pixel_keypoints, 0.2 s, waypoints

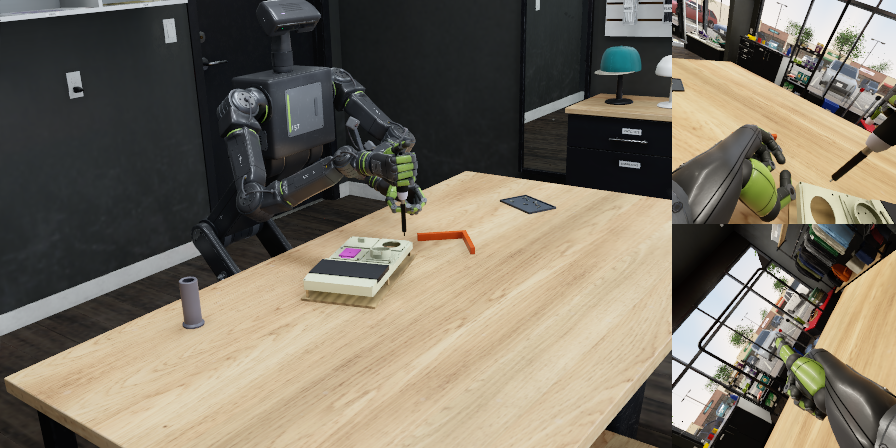R 213 -157 1830, 98 -12 -13, -8 35 -93, 0, tips 66 95 80, 22 34 71, 5 29 65, -11 29 65, -28 40 72. L 186 -27 2004, 4 77 -64, -100 7 3, 2, tips 18 -35 106, 18 -59 108, 7 -44 74, -10 -40 66, -21 -39 59. Base. Camera 731, -6 -94 -32

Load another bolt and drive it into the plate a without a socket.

R536419501586408502586411502t499500500i500504496m500504494r500503496l500501499 L566431499567482499573481499t500500500i500500500m499500499r500500500l500500500 B501500500
